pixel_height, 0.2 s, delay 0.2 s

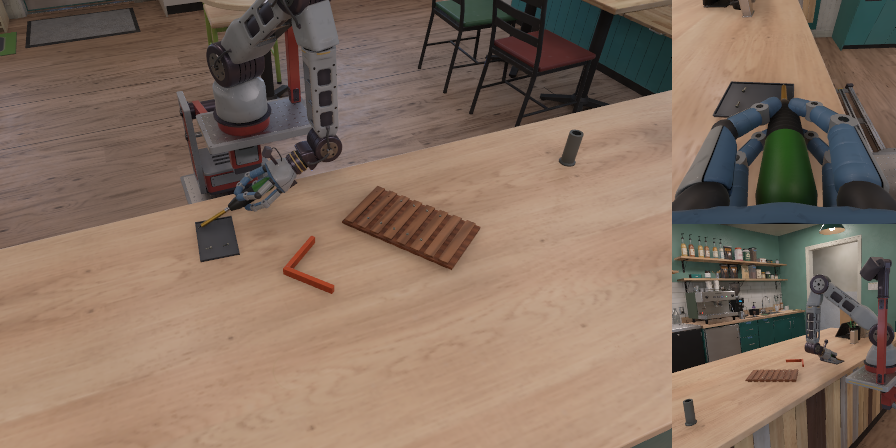R -240 865 1090, -83 46 -32, -36 0 93, 7, tips 21 -10 145, 18 13 146, -18 12 145, -18 -12 145. Base. Camera 928, 0 66 75, 100 0 0

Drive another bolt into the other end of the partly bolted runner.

R243197066501500499493t497511495i501478489m501480491r501522489 B500500500
